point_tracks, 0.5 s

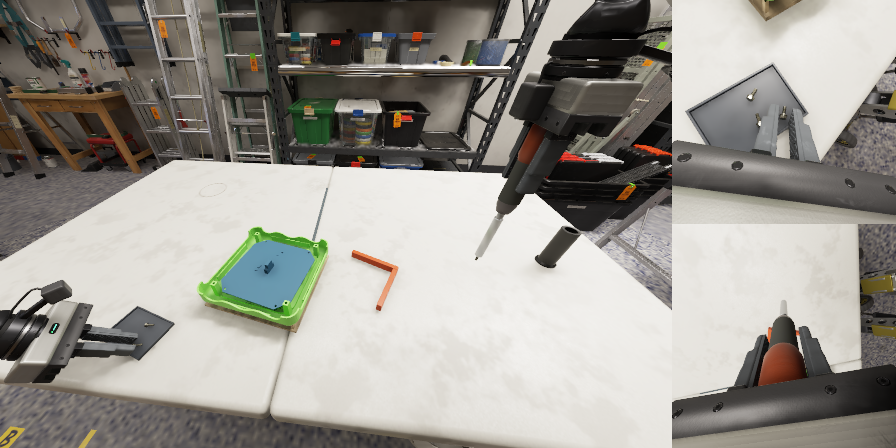R 263 -67 319, 0 79 62, -15 61 -78, 35. L -401 230 429, 57 46 69, 41 56 -72, 14. Base. Head -6 38. Camera 468, 0 -79 -62
0: (575.5, 75.7, 0.245)
1: (510.7, 168.2, 0.340)
2: (529.5, 185.5, 0.298)
10: (32.1, 336.0, 0.347)
11: (123.3, 351.6, 0.417)
12: (127.8, 335.0, 0.441)
base: (0.000, 0.000, 0.000)
head: (-0.104, 0.664)

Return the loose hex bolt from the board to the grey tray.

0: (576.1, 74.6, 0.244)
1: (516.4, 172.5, 0.326)
2: (523.4, 178.9, 0.310)
10: (23.1, 334.9, 0.340)
11: (117.2, 351.0, 0.411)
12: (122.1, 334.1, 0.435)
head: (-0.105, 0.664)
